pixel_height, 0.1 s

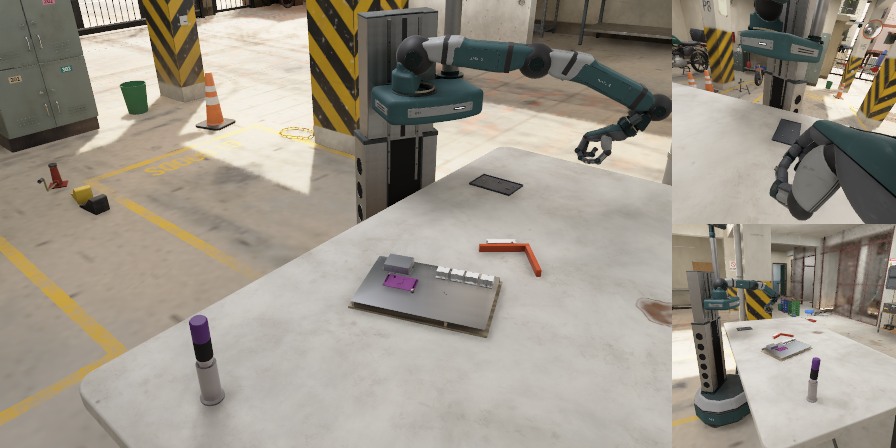R 709 677 1557, -40 85 -34, -65 0 76, 0, tips 18 38 107, 19 51 108, 7 44 68. Base. Camera 815, -2 48 88, 100 4 0

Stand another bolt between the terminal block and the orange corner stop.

R584166139500504500500t500502499i501498498m500500500 B505500502
